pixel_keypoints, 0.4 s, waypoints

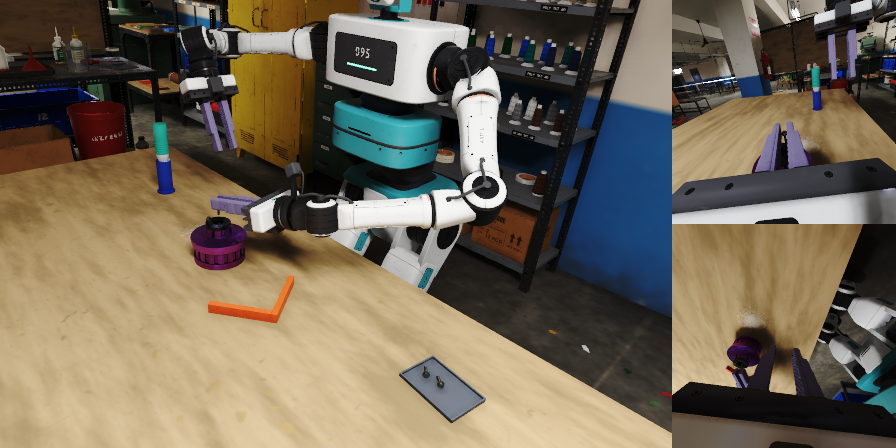R -273 -193 1210, 25 96 11, 75 -26 61, 30. L -247 -46 1046, -85 -13 50, 51 -35 78, 11. Base. Camera 1337, 6 -89 -46

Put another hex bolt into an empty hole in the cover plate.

R376310500 L428481503387468499381473507 B500500500
